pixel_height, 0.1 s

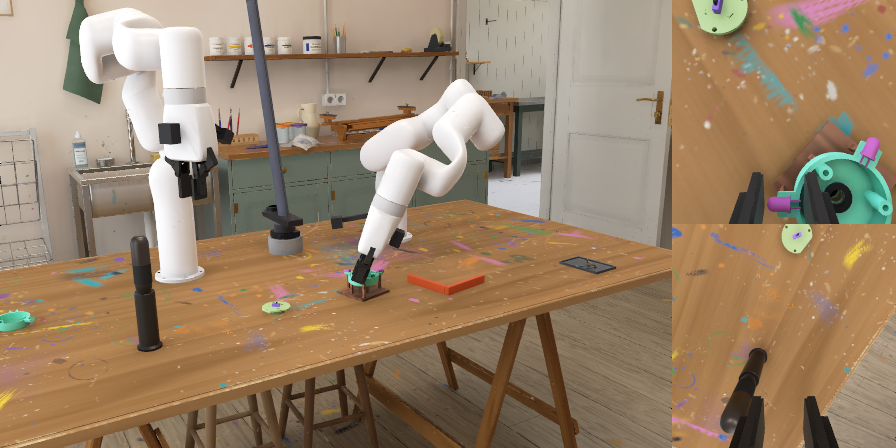R -274 205 1181, 0 100 0, 82 0 -57, 28. L 46 444 1377, -39 92 4, 8 0 100, 28. Camera 516, -1 24 97, 100 3 0

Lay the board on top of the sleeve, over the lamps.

R191184311 L359262090502494499492
